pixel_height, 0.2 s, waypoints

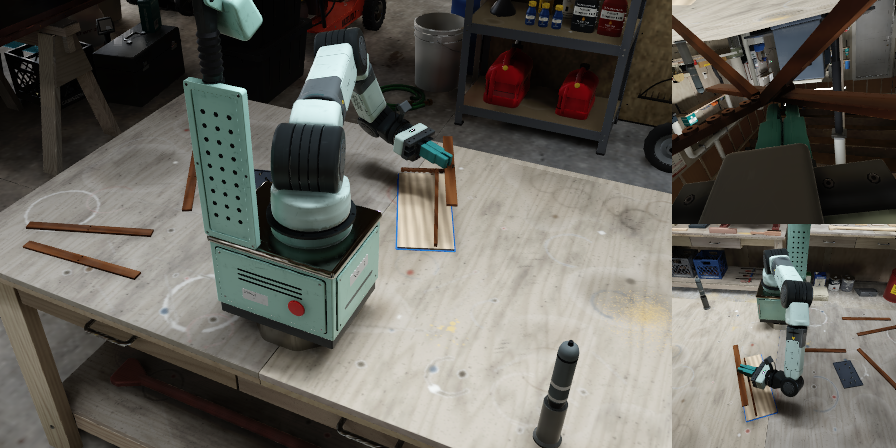R 248 861 1459, 70 13 -71, 71 0 70, 6. Camera 1003, -1 58 81, 100 1 0

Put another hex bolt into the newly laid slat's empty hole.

R444159141500500500494
